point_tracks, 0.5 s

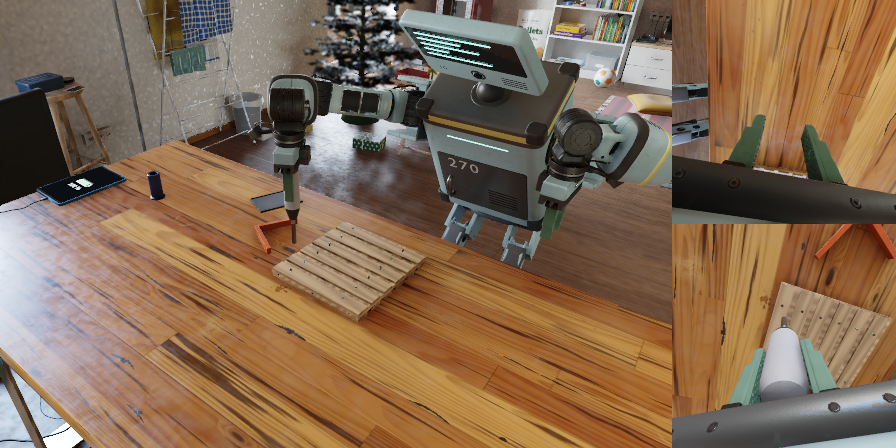R -103 -75 1184, -1 85 52, 15 -52 84, 37. L 439 8 1040, -1 85 53, -63 41 -66, 41. Base. Camera 818, 1 -85 -53
0: (288.4, 142.3, 1.121)
1: (287.7, 196.4, 1.160)
2: (293.3, 185.0, 1.208)
10: (564.5, 174.0, 0.976)
11: (544.4, 233.0, 1.019)
12: (555.2, 220.6, 1.060)
base: (0.000, 0.000, 0.000)

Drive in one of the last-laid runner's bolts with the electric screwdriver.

0: (284.9, 167.5, 1.152)
1: (284.9, 218.3, 1.195)
2: (289.5, 208.4, 1.235)
10: (564.4, 173.9, 0.976)
11: (544.5, 233.0, 1.020)
12: (555.2, 220.5, 1.060)
